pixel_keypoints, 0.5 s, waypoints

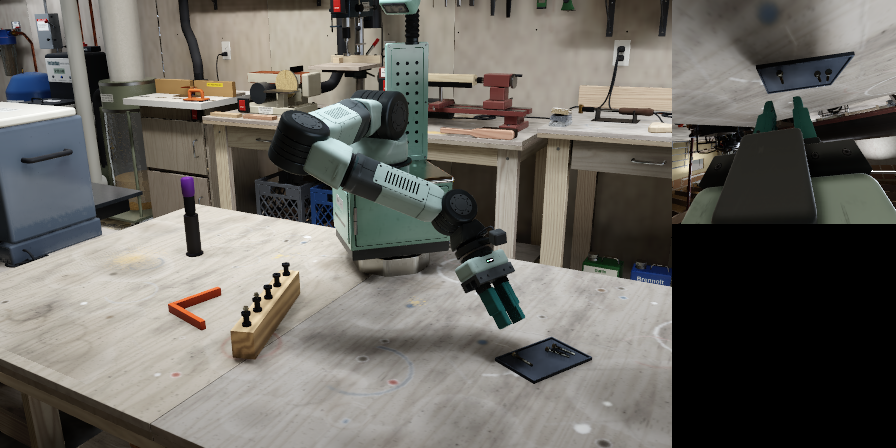R 318 172 1217, 41 87 -27, 81 -21 55, 27. Camera 627, -3 -95 -31

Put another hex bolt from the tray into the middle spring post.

R642573505664665505681654505
